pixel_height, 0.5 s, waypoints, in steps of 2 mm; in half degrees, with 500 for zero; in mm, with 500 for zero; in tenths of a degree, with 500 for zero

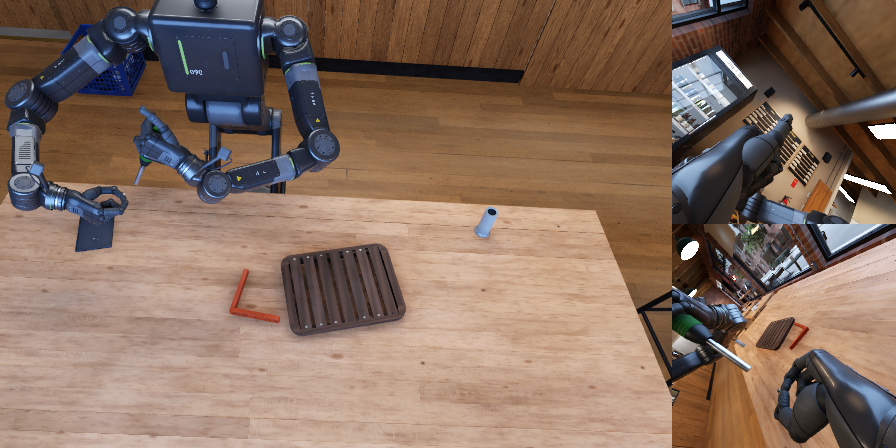R -491 938 784, 73 24 64, 60 21 -77, 0, tips 18 41 105, 20 53 107, 6 45 63, -10 43 56, -22 42 51. L -388 707 843, -43 -30 85, 68 52 52, 0, tips 65 -95 79, 22 -33 65, 5 -30 62, -11 -27 57, -27 -39 72. Base. Camera 1881, 4 79 61, 100 -6 0

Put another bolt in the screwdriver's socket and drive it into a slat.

R136188484506507500500t501505497i501496498m500499500r500500500l500500500 L148111587500500499500t499499500i501497497m500496494r500498496l500500498 B500500499
